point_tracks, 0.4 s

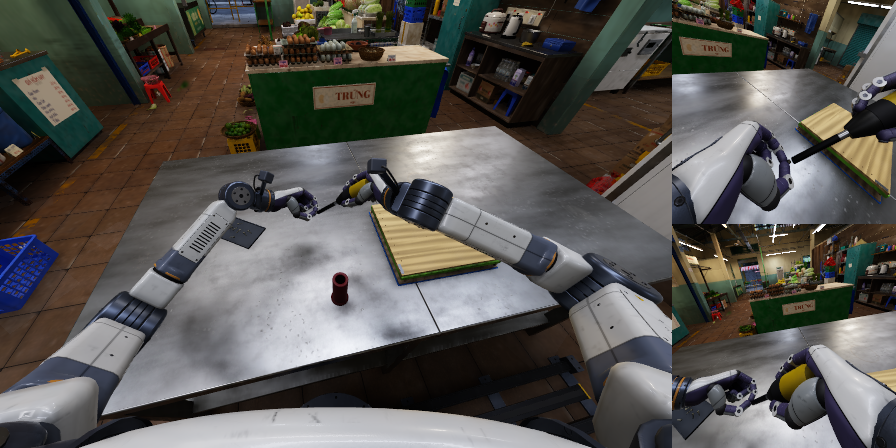R 30 -70 562, -68 27 68, 23 -80 55, 27, tips 15 24 124, 24 66 126, 5 66 125, -10 43 56, -22 42 51. L -58 -26 660, 73 61 30, -30 68 -67, 0, tips 18 -40 106, 19 -53 107, 7 -44 64, -10 -42 58, -22 -41 52. Base. Head 0 48. Camera 595, 0 -67 -74
0: (387.1, 174.8, 0.479)
1: (345.2, 201.9, 0.549)
2: (349.0, 188.2, 0.574)
3: (0.015, 0.024, 0.124)
4: (0.024, 0.066, 0.126)
5: (0.005, 0.066, 0.125)
6: (-0.010, 0.043, 0.056)
7: (-0.022, 0.042, 0.051)
10: (282.7, 187.5, 0.624)
11: (314.3, 216.5, 0.653)
12: (316.7, 212.0, 0.667)
13: (0.018, -0.040, 0.106)
14: (0.019, -0.053, 0.107)
15: (0.007, -0.044, 0.064)
16: (-0.010, -0.042, 0.058)
17: (-0.022, -0.041, 0.052)
base: (0.000, 0.000, 0.000)
head: (0.001, 0.837)

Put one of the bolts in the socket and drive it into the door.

0: (387.3, 174.6, 0.478)
1: (345.9, 199.6, 0.552)
2: (348.5, 190.1, 0.569)
3: (0.019, 0.053, 0.114)
4: (0.022, 0.052, 0.121)
5: (0.005, 0.054, 0.121)
6: (-0.010, 0.044, 0.056)
7: (-0.021, 0.041, 0.052)
10: (282.5, 188.4, 0.620)
11: (314.2, 217.6, 0.649)
12: (316.7, 213.0, 0.663)
13: (0.019, -0.044, 0.104)
14: (0.020, -0.050, 0.106)
15: (0.007, -0.044, 0.065)
16: (-0.010, -0.041, 0.058)
17: (-0.021, -0.040, 0.053)
